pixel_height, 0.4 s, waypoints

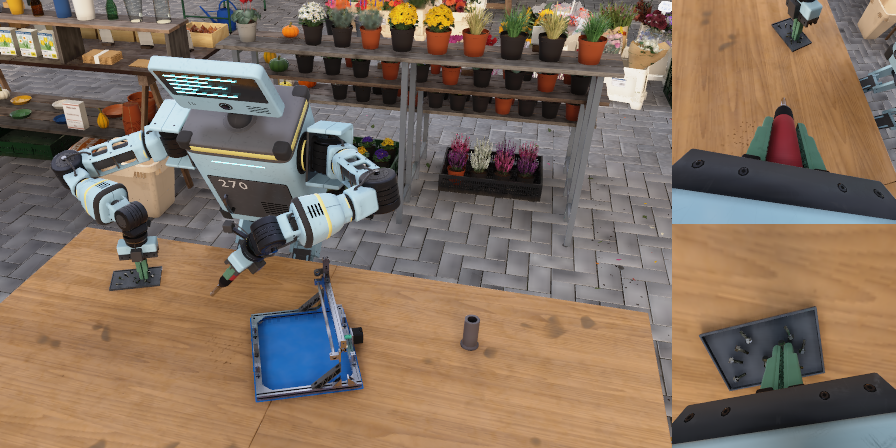R -603 1175 1617, 0 100 1, 99 0 14, 3. L -283 999 1384, -52 77 37, 59 1 81, 31. Base. Camera 1190, -1 53 85, 100 2 0

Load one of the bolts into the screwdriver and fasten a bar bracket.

R145269038498508499497 L232270192500501500469 B500500500
